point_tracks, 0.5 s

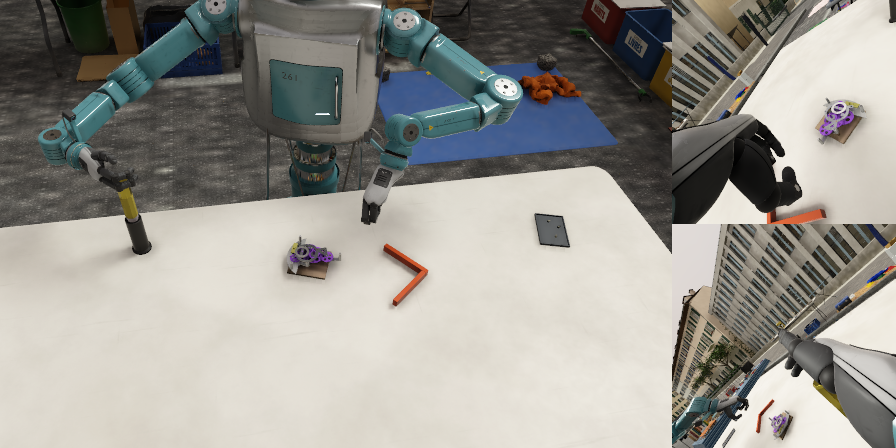R -447 -139 1294, 98 -10 15, 18 71 -68, 0, tips 64 96 79, 23 81 105, 5 84 111. L 88 -16 1373, -4 69 73, 42 -65 63, 9, tips 18 -29 107, 18 -64 108, 7 -43 74. Base. Camera 1876, 4 -69 -72
0: (82.1, 166.3, 1.277)
1: (137.9, 158.9, 1.301)
2: (137.4, 164.6, 1.288)
3: (0.064, 0.096, 0.079)
4: (0.023, 0.081, 0.105)
5: (0.005, 0.084, 0.111)
10: (376.1, 179.3, 1.286)
11: (373.9, 212.4, 1.382)
12: (369.2, 220.2, 1.364)
13: (0.018, -0.029, 0.107)
14: (0.018, -0.064, 0.108)
15: (0.007, -0.043, 0.074)
base: (0.000, 0.000, 0.000)

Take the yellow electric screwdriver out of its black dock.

0: (87.7, 181.0, 1.308)
1: (142.1, 173.3, 1.332)
2: (141.6, 179.1, 1.319)
5: (0.004, 0.083, 0.111)
10: (376.1, 179.3, 1.286)
11: (373.9, 212.4, 1.382)
12: (369.2, 220.3, 1.364)
14: (0.017, -0.064, 0.108)
